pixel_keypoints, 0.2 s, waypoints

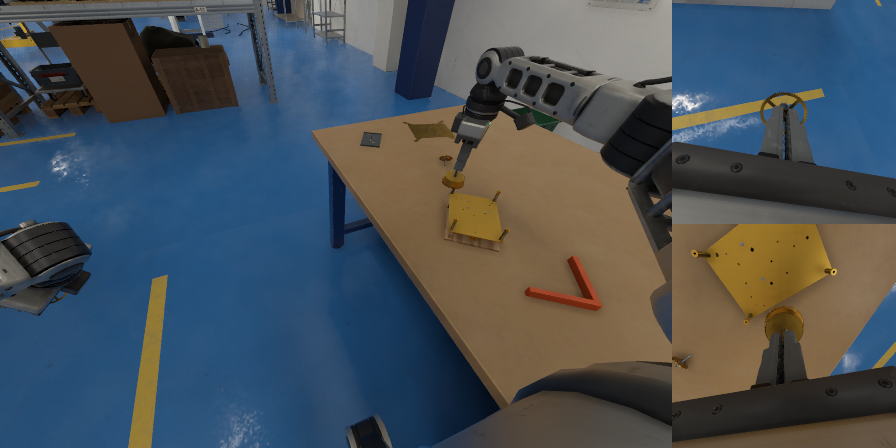R 305 -146 617, 0 71 71, -57 58 -58, 4. L -513 113 448, -70 38 60, 10 -78 61, 4. Base. Head -20 45. Camera 497, 0 -71 -71

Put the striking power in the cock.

R647336492628408490626412497 L222560513224581507215596515 B500500500 E500500
